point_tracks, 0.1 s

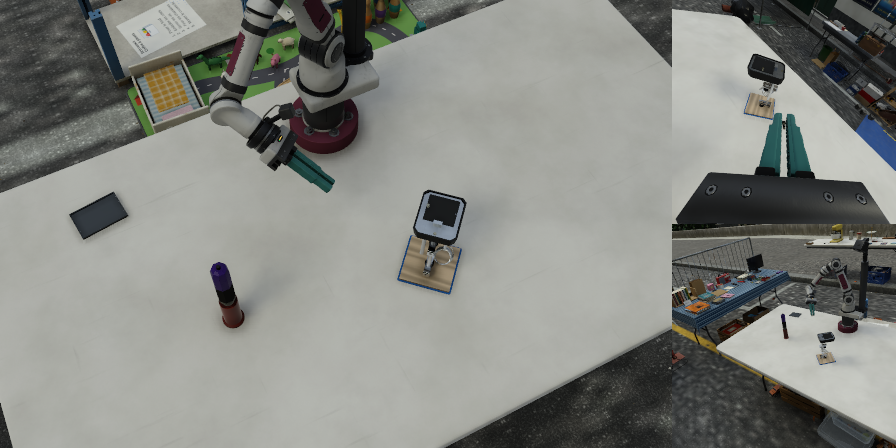R -18 -80 1494, 78 58 24, -30 68 -68, 6. Camera 1519, -1 -50 -87
0: (276.9, 145.7, 1.465)
1: (327.7, 178.3, 1.503)
2: (323.7, 186.7, 1.485)

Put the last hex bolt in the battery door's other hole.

0: (299.7, 149.8, 1.460)
1: (353.7, 177.8, 1.489)
2: (350.9, 185.0, 1.477)
